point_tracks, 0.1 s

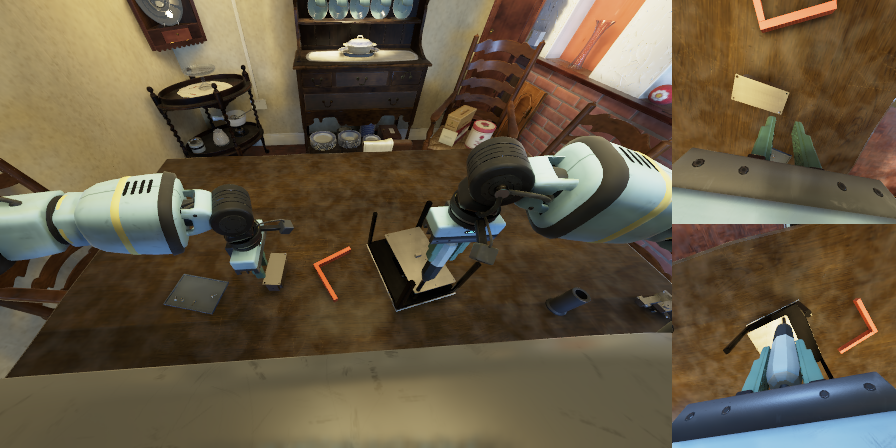R 218 62 463, 0 64 77, -100 5 -3, 33. L -186 110 558, 0 64 76, 6 76 -64, 24. Base. Camera 632, 0 -64 -77
0: (466.6, 214.4, 0.371)
1: (453.0, 252.4, 0.464)
2: (428.0, 253.7, 0.462)
10: (245.8, 238.5, 0.467)
11: (259.1, 275.1, 0.544)
12: (261.8, 259.3, 0.572)
base: (0.000, 0.000, 0.000)

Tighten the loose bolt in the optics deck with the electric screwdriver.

0: (465.9, 215.9, 0.374)
1: (449.8, 253.6, 0.467)
2: (429.9, 254.6, 0.466)
10: (245.8, 238.4, 0.467)
11: (259.1, 275.0, 0.544)
12: (261.8, 259.2, 0.573)
